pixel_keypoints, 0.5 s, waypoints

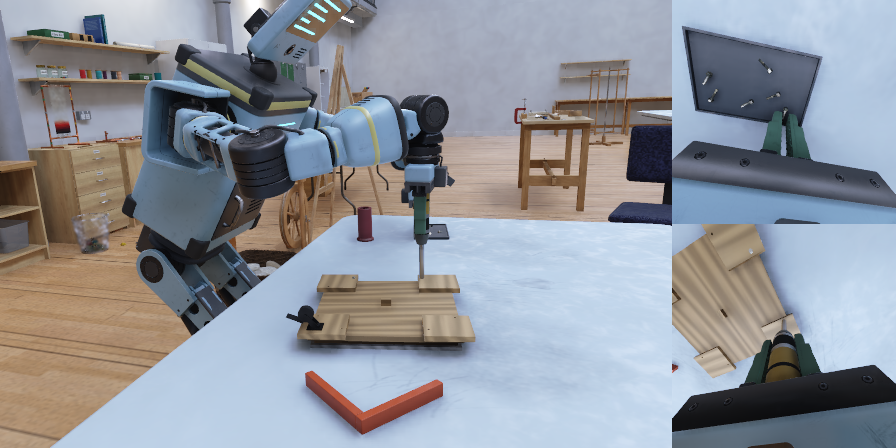R 165 2 968, 3 97 25, 31 -25 92, 30. L 229 15 1398, 5 97 25, -19 25 -95, 8. Base. Camera 385, -4 -97 -24

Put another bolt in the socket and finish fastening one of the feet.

R585411501583506515585501488 L581444501582510498582505504 B500500500
